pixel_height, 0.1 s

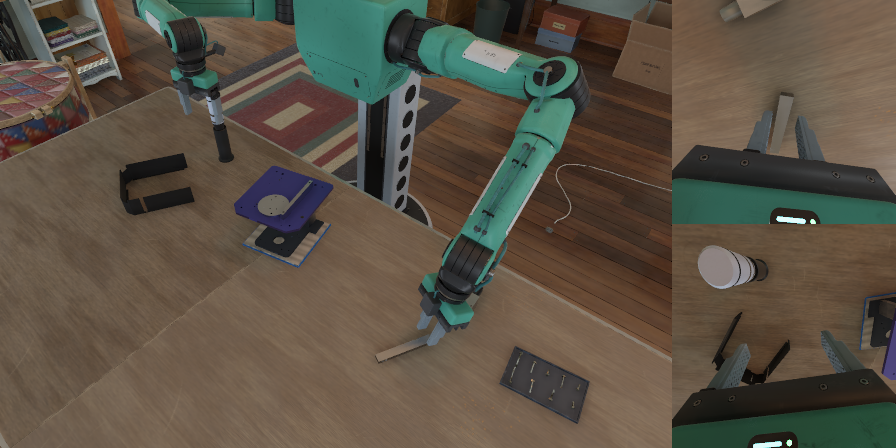R -362 660 1085, -1 100 -1, 89 0 -46, 93. L 175 844 533, -24 97 -10, 37 -1 -93, 31. Base. Camera 883, -1 70 71, 100 2 0

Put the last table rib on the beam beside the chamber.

R202113223500500500500 L427331038
